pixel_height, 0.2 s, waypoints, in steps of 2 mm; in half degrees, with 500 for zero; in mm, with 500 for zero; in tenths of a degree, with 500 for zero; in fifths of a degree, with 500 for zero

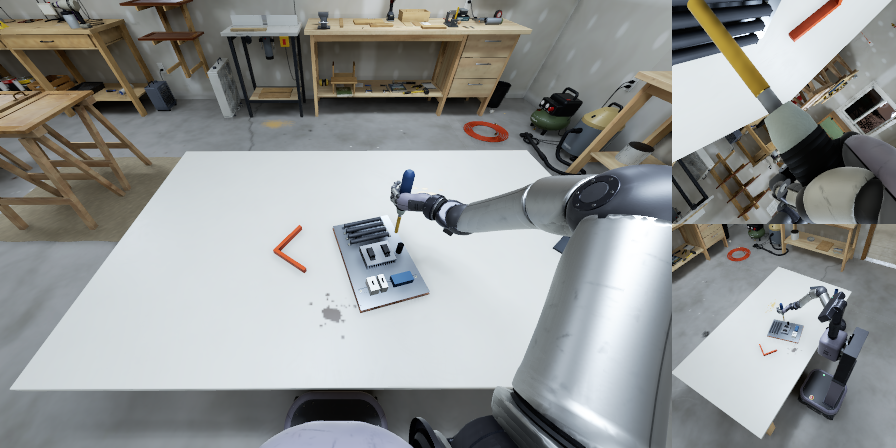R 192 446 511, 0 15 99, -98 20 -3, 0, tips 14 55 98, 17 60 104, 4 32 102, -11 49 102. Base. Head 0 50. Camera 1409, 0 76 65, 100 0 0

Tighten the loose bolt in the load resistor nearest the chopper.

R400186476507500504500t502514491i500494499m501496498r500501500
